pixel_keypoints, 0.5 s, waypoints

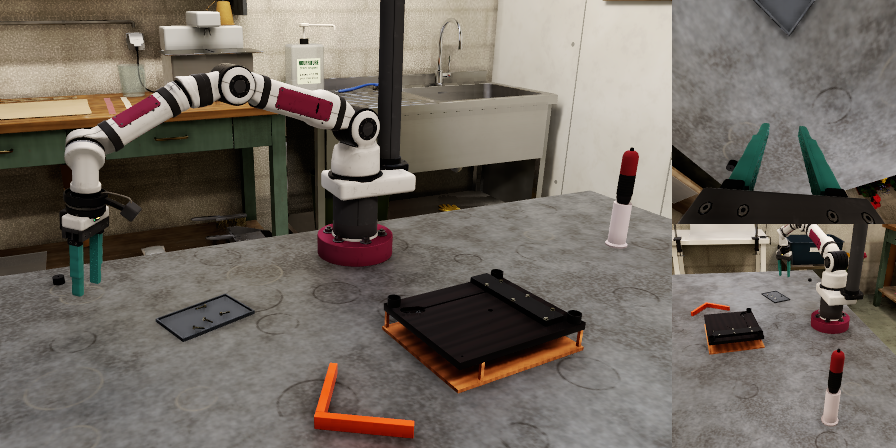R -444 104 1095, -14 92 36, -21 33 -92, 42. Camera 537, 0 -94 -34

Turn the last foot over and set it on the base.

R232477572239550573215568579
